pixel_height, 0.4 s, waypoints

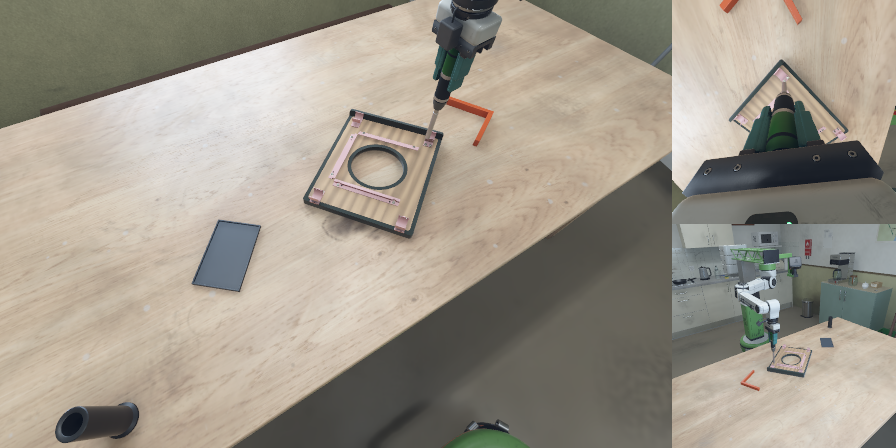R 217 351 539, 5 100 8, 54 4 -84, 31. Base. Head -31 59. Camera 561, 0 86 51, 100 0 0

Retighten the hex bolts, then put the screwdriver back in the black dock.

R446081201500500500469 B500500500
